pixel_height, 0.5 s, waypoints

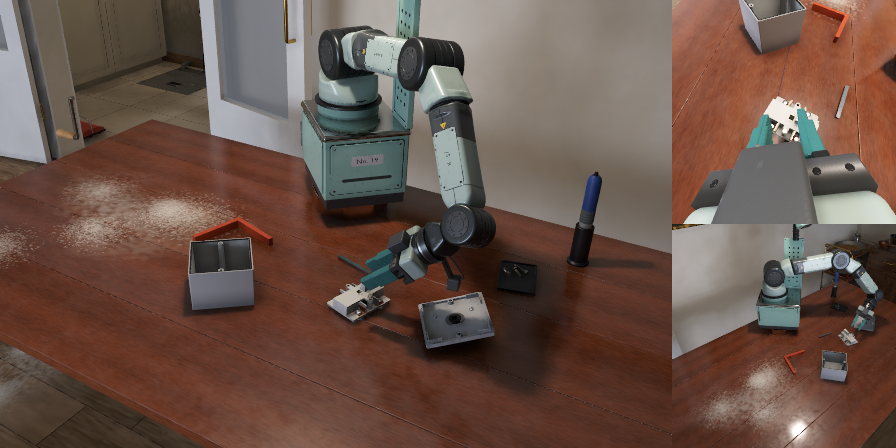R 75 724 1096, -71 64 31, 22 -21 95, 38. Camera 820, 0 49 87, 100 -1 0

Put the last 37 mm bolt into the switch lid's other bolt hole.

R376262122538434515500
